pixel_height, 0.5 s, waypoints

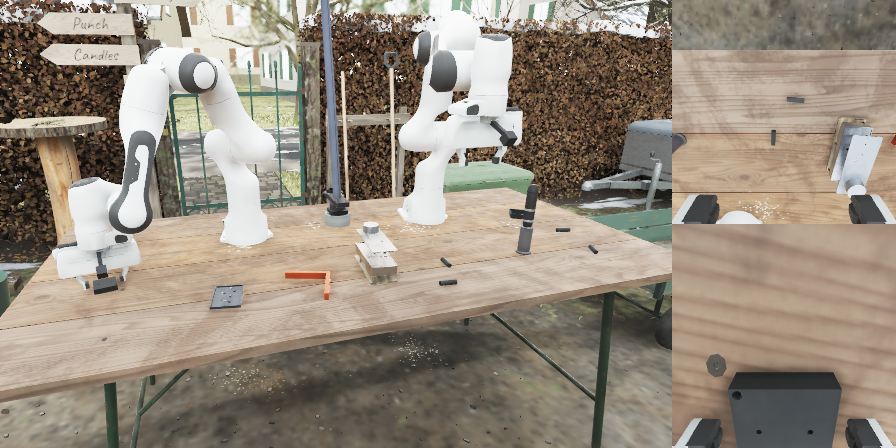R -644 552 1062, 0 100 0, -87 0 -50, 76. L 359 212 1050, 0 100 0, -96 0 -29, 80. Camera 575, 0 34 94, 100 0 0

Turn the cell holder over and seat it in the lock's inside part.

R104281018500500500497
